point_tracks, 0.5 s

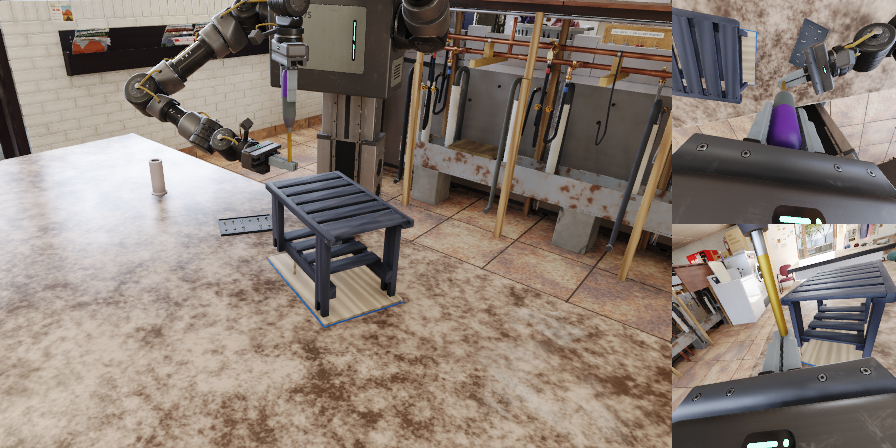R -113 -148 1289, 86 32 -40, -50 37 -78, 2. L -113 -309 1208, -4 90 44, -42 -42 81, 33. Base. Camera 624, 3 -90 -44
0: (253.4, 152.5, 1.336)
1: (293.3, 163.8, 1.297)
2: (288.4, 166.3, 1.280)
10: (287.6, 40.5, 1.155)
11: (284.0, 91.3, 1.229)
12: (291.5, 95.9, 1.187)
base: (0.000, 0.000, 0.000)

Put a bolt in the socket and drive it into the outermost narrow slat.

0: (253.4, 152.5, 1.337)
1: (293.1, 163.9, 1.297)
2: (288.6, 166.1, 1.281)
10: (287.7, 41.5, 1.156)
11: (286.4, 93.6, 1.217)
12: (289.2, 95.3, 1.201)
